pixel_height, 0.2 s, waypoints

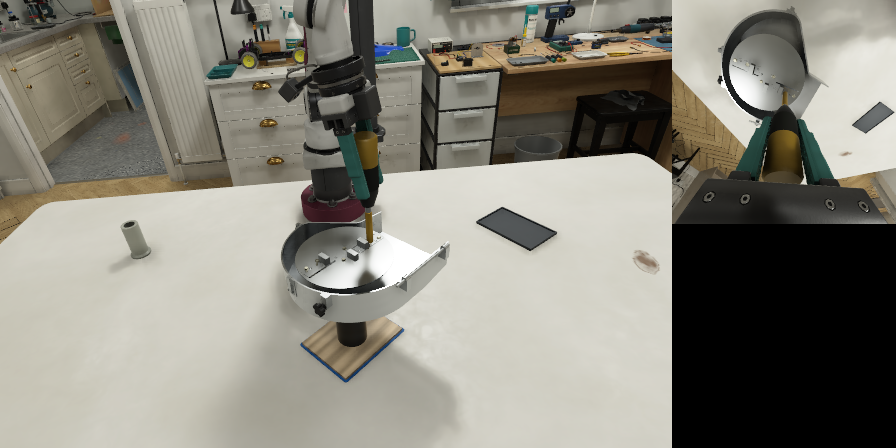R 21 310 562, 19 98 -11, 49 0 87, 36. Camera 613, -5 56 83, 100 9 0

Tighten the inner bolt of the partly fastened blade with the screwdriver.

R368184301500500500464
